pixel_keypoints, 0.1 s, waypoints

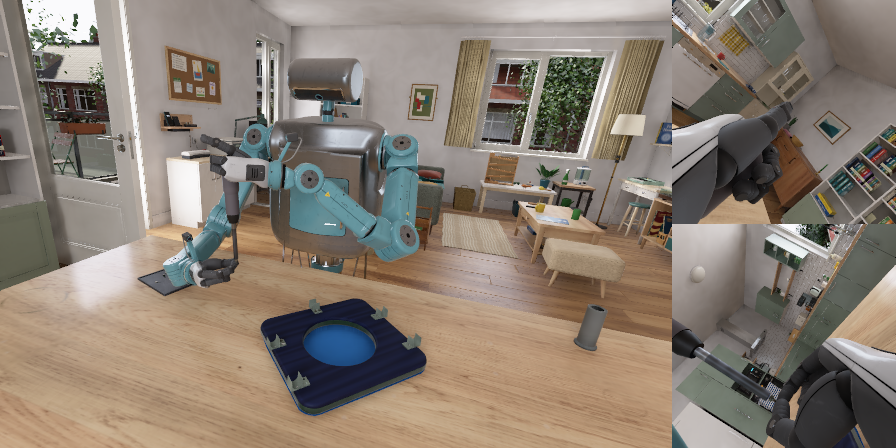R -226 96 768, 97 -23 -4, 4 30 -95, 0, tips 18 40 106, 19 52 108, 6 44 67. L -281 -141 724, -89 -23 39, 44 -22 87, 0, tips 65 -95 80, 22 -33 65, 5 -30 61. Base. Camera 497, 7 -95 -30

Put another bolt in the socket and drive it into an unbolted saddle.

R354577500404557501402563501t500502499i500497499m500500500 L416417506374404497368405496t498499500i500498496m501495497 B500499500
